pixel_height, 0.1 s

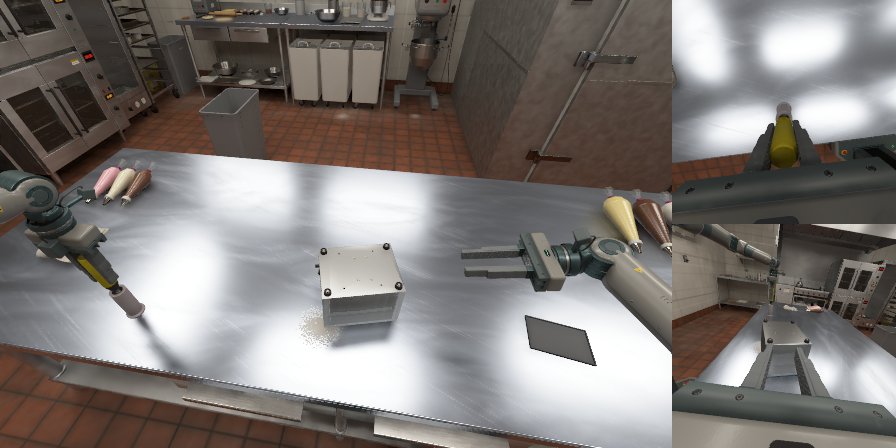R 306 525 420, -96 24 15, 16 0 99, 40. L -568 581 423, 0 100 0, 99 0 -15, 32. Camera 747, 0 69 72, 100 0 0

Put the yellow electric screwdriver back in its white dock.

R468262222500500500500 L106279151500500500491
